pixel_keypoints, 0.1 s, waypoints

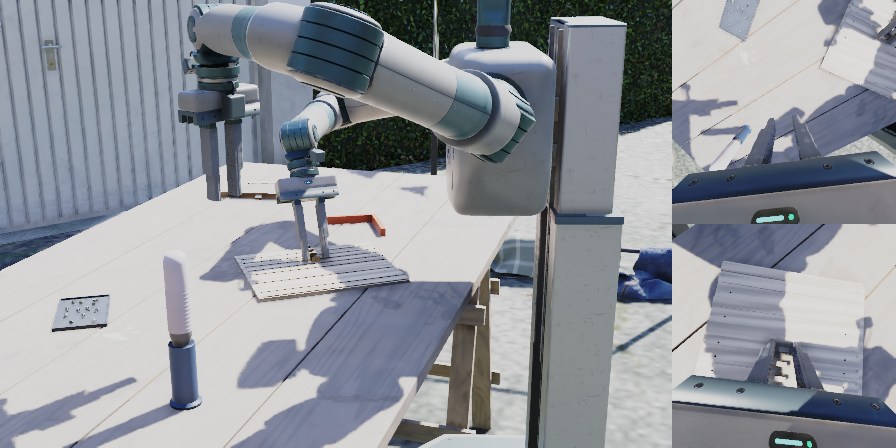R -43 64 1820, 14 98 -12, -96 10 -28, 32. L -181 -54 1385, 1 95 30, 68 -23 70, 32. Base. Camera 618, -2 -96 -29

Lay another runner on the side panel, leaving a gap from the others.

R471451498490532498467535498 L384340501400444501376453500 B500500500
